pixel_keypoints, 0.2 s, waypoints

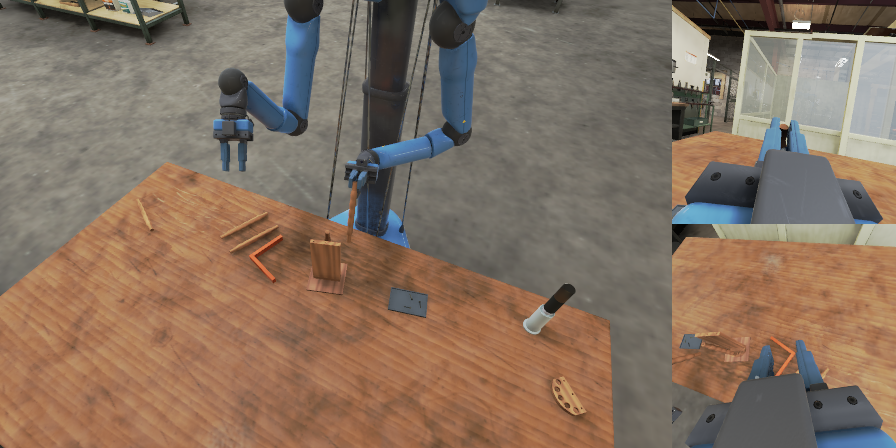R -279 -156 946, -1 100 8, -100 -2 3, 34. L 54 -115 961, -24 43 -87, -97 -16 18, 13. Base. Camera 1724, -1 -65 -76

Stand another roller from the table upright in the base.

R407371519418437536399434539 L519436527509458530515458533 B500500500
